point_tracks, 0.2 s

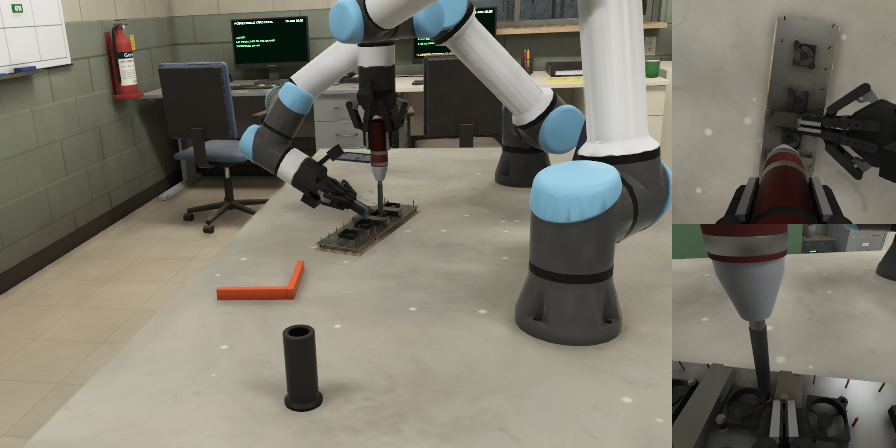R 48 -37 1450, 84 52 -16, -36 31 -88, 2. L 90 -181 1402, 5 95 32, -93 -7 35, 36. Camera 463, -5 -95 -31
0: (311.1, 177.5, 1.469)
1: (358.7, 204.4, 1.460)
2: (355.5, 207.3, 1.441)
10: (375.9, 78.8, 1.363)
11: (365.0, 136.6, 1.412)
12: (390.5, 137.2, 1.392)

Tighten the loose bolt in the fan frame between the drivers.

0: (311.0, 178.4, 1.470)
1: (358.3, 205.7, 1.461)
2: (355.3, 208.3, 1.443)
10: (376.6, 80.7, 1.365)
11: (367.6, 138.5, 1.411)
12: (388.9, 139.0, 1.395)
